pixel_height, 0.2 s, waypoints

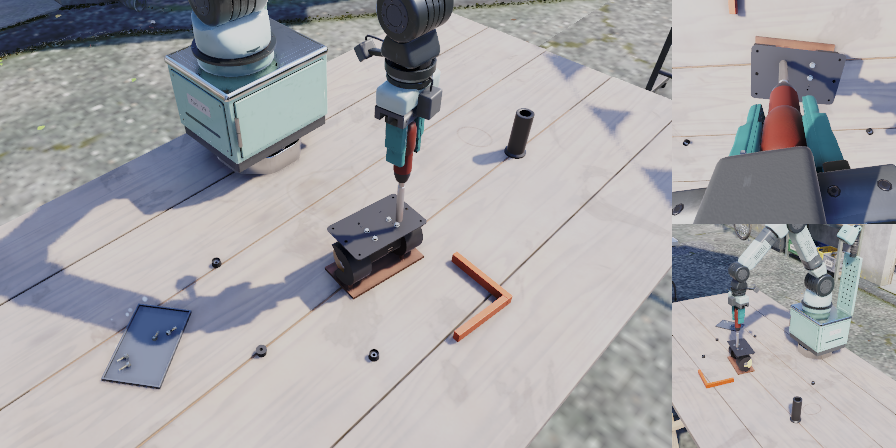R 99 545 702, 1 100 -1, -61 0 -79, 34. Camera 814, 0 71 71, 100 1 0

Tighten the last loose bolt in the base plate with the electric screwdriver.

R402149268501500502466
